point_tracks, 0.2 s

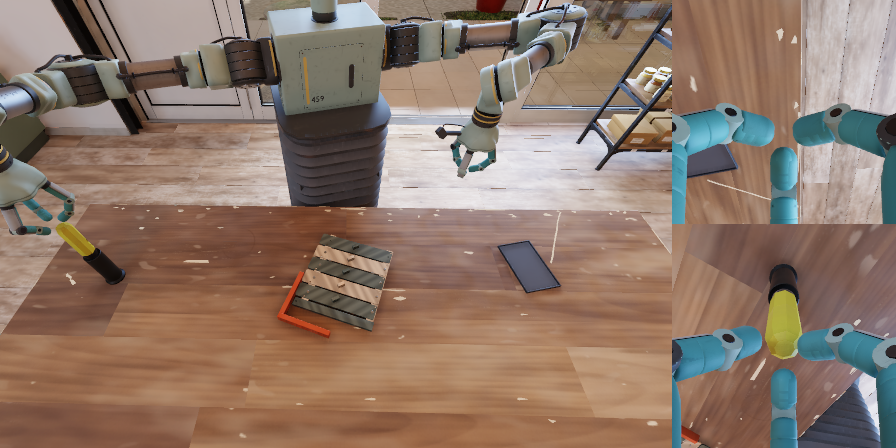R -593 -6 668, -1 63 77, 2 -77 63, 25, tips 0 -25 142, 16 9 140, -16 9 140. L 340 -141 844, 1 63 78, -45 -69 57, 15, tips 0 15 133, 14 -8 133, -14 -8 133. Base. Camera 748, -1 -63 -78
0: (6.5, 177.5, 0.575)
1: (45.0, 228.6, 0.654)
2: (57.8, 211.9, 0.682)
3: (0.000, -0.025, 0.142)
4: (0.016, 0.009, 0.140)
5: (-0.016, 0.009, 0.140)
10: (479.0, 131.0, 0.751)
11: (459.1, 165.9, 0.854)
12: (468.0, 173.8, 0.834)
13: (0.000, 0.015, 0.133)
14: (0.014, -0.008, 0.133)
15: (-0.014, -0.008, 0.133)
base: (0.000, 0.000, 0.000)

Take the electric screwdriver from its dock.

0: (28.7, 192.5, 0.610)
1: (59.0, 244.2, 0.681)
2: (76.7, 219.1, 0.725)
3: (0.000, -0.037, 0.140)
4: (0.030, 0.017, 0.137)
5: (-0.030, 0.017, 0.137)
10: (479.2, 130.9, 0.752)
11: (459.2, 165.8, 0.855)
12: (468.1, 173.7, 0.835)
14: (0.014, -0.008, 0.132)
